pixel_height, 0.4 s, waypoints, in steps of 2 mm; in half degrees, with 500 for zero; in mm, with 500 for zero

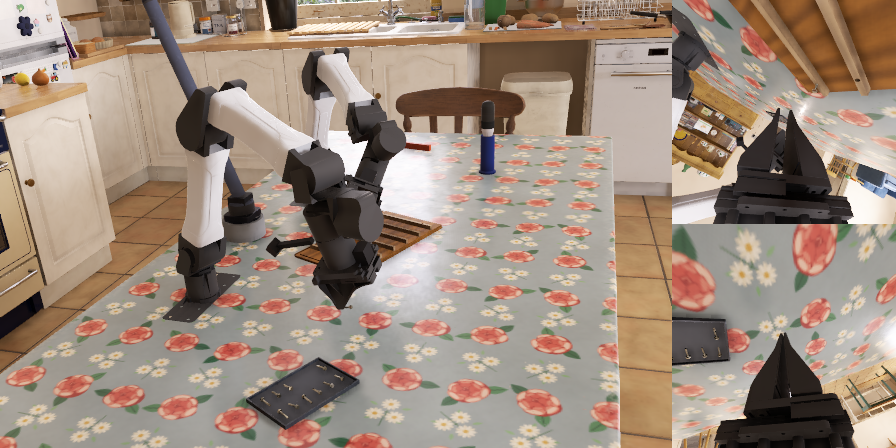R -36 558 1007, 28 95 13, 36 -23 90, 2. L -15 551 1289, -39 67 -63, 91 36 -18, 12. Camera 1389, -3 38 92, 100 7 0

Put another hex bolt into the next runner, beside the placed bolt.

R348263428513461472498 L346216435469526523501
